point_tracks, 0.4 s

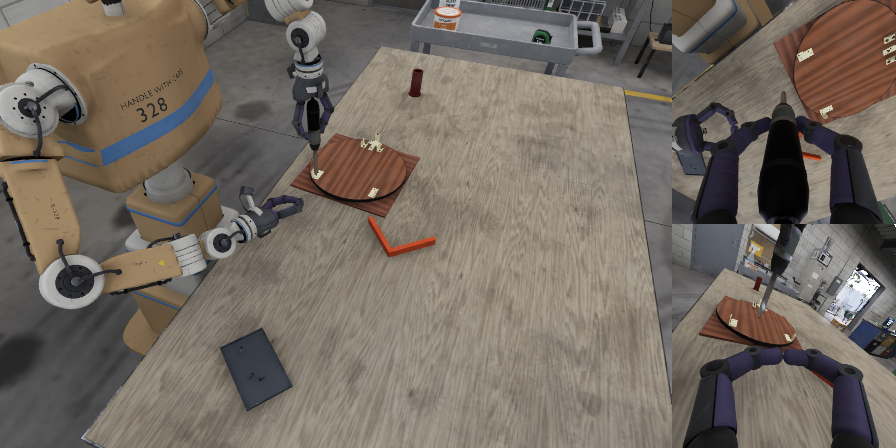R -94 -63 1047, 68 -45 57, 69 16 -70, 0, tips 0 -9 127, 0 7 126. L -53 -227 1047, 3 71 70, 78 -46 43, 24, tips 0 20 146, 0 -20 146. Base. Camera 824, 1 -70 -71
0: (258.0, 219.0, 0.978)
1: (294.1, 196.5, 1.054)
2: (299.2, 197.5, 1.040)
3: (0.000, -0.009, 0.127)
4: (0.000, 0.007, 0.126)
10: (309.6, 83.8, 0.963)
11: (320.3, 126.9, 1.056)
12: (306.1, 133.4, 1.037)
13: (0.000, 0.020, 0.146)
14: (0.000, -0.020, 0.146)
base: (0.000, 0.000, 0.000)

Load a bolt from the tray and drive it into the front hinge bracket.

0: (254.2, 238.6, 0.926)
1: (284.3, 221.6, 1.028)
2: (290.5, 215.2, 1.010)
3: (0.000, -0.013, 0.130)
4: (0.000, 0.013, 0.130)
10: (314.4, 82.2, 1.047)
11: (322.1, 124.0, 1.135)
12: (312.2, 126.8, 1.126)
13: (0.000, -0.004, 0.135)
14: (0.000, 0.015, 0.128)
